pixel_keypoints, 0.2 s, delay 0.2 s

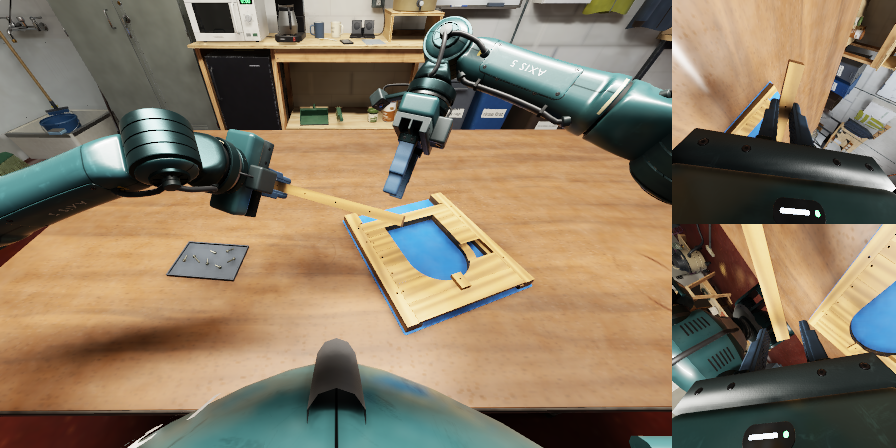R 92 -55 387, -33 94 13, 38 1 92, 42. L -98 -66 445, 37 4 93, 27 -96 -6, 15. Base. Head 0 44. Camera 451, 0 -72 -69

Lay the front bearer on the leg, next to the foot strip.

R587331499554441499561449499 L410416502460424497456449501
